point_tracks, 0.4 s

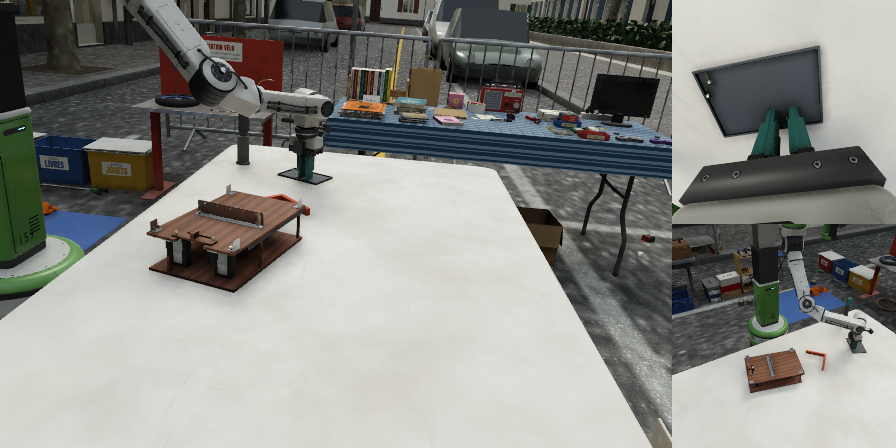R -95 -152 1715, -4 91 40, 85 25 -47, 17. Base. Camera 1266, 7 -93 -36
0: (305.2, 135.9, 1.667)
1: (299.6, 172.6, 1.724)
2: (309.3, 175.0, 1.707)
base: (0.000, 0.000, 0.000)

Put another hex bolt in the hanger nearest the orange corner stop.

0: (305.0, 137.3, 1.669)
1: (299.4, 173.9, 1.726)
2: (309.2, 176.3, 1.709)
